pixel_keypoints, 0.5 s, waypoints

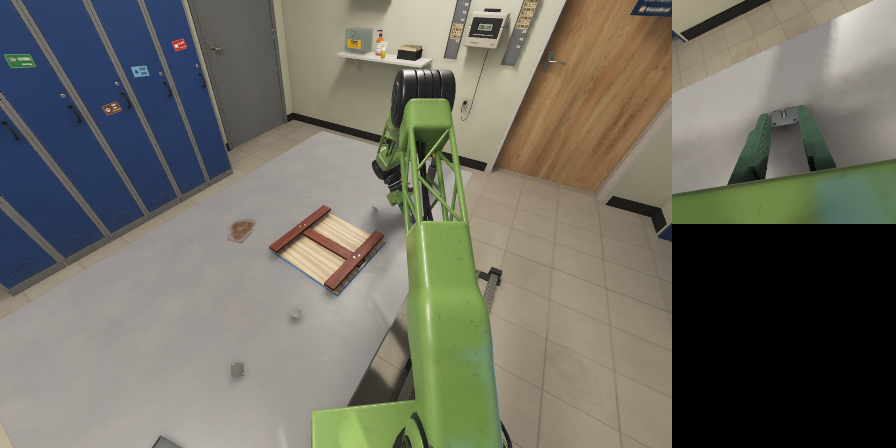R 318 -25 1117, 48 86 15, -69 48 -54, 33. Base. Head -5 42. Camera 748, 0 -74 -67

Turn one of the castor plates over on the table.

R560452507575486508570493515 B500500500 E501500
